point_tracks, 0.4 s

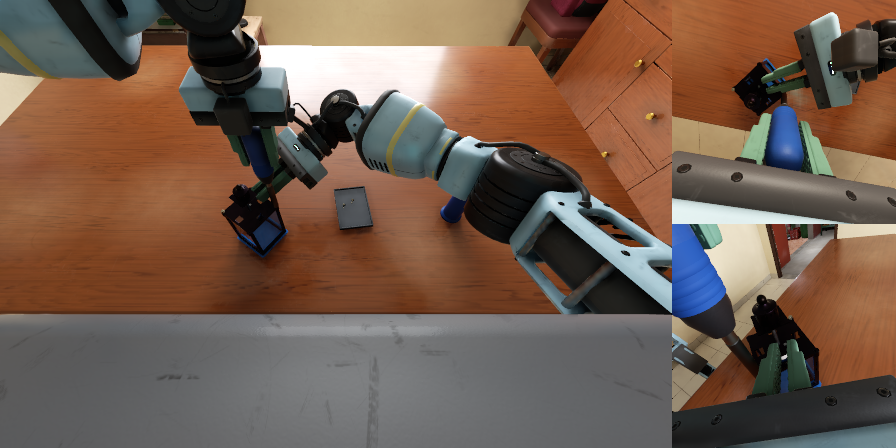R -143 -61 510, -75 65 9, -57 -71 41, 9. L -115 -101 399, -1 51 86, 100 1 0, 31. Base. Head 0 60. Camera 1297, 0 -50 -87
0: (307.1, 148.4, 0.499)
1: (263.9, 196.1, 0.504)
2: (256.9, 185.9, 0.515)
10: (232.3, 76.7, 0.296)
11: (275.5, 155.5, 0.399)
12: (241.2, 155.2, 0.399)
base: (0.000, 0.000, 0.000)
head: (0.000, 1.048)

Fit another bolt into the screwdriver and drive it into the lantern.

0: (307.1, 148.4, 0.499)
1: (263.9, 196.2, 0.503)
2: (256.9, 185.9, 0.515)
10: (232.9, 79.3, 0.300)
11: (265.3, 156.7, 0.403)
12: (252.1, 156.6, 0.403)
head: (-0.003, 1.045)
